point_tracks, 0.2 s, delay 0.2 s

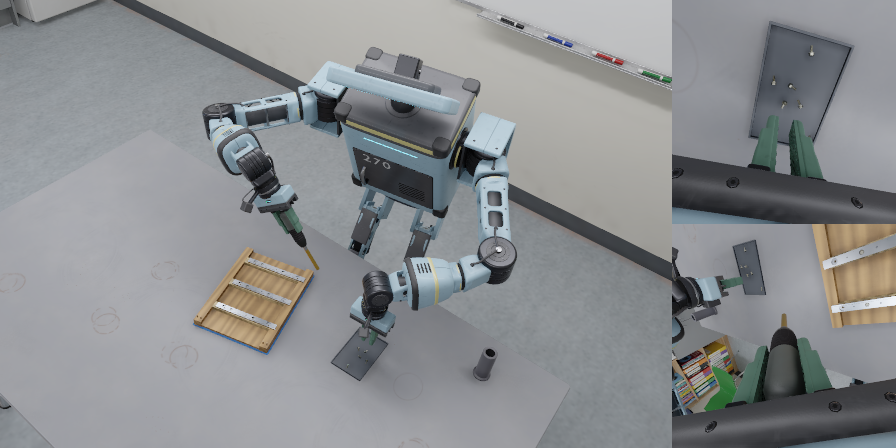R -118 11 1685, 45 79 41, -76 10 64, 31. L 89 310 1686, -7 71 70, -83 -43 35, 14. Base. Camera 2212, 7 -71 -70
0: (269.8, 191.1, 1.636)
1: (298.4, 226.0, 1.669)
2: (285.1, 227.9, 1.702)
10: (372.7, 309.9, 1.602)
11: (362.4, 333.9, 1.691)
12: (373.0, 340.0, 1.680)
base: (0.000, 0.000, 0.000)

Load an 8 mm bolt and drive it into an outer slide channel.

0: (269.8, 190.7, 1.636)
1: (294.4, 226.3, 1.679)
2: (289.1, 227.0, 1.691)
10: (374.3, 312.7, 1.608)
11: (365.1, 335.5, 1.700)
12: (373.7, 343.5, 1.683)
